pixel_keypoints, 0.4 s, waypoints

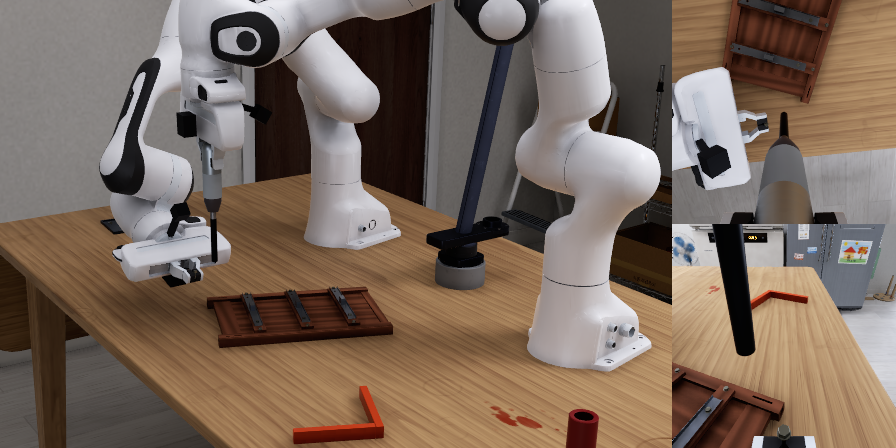R -253 90 1886, 55 50 -67, -82 16 -55, 2. L -209 -110 1797, 1 95 31, 47 27 -84, 32. Camera 774, 2 -95 -31

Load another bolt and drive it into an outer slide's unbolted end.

R322532493356575489347577490 L350292496355399504350396488
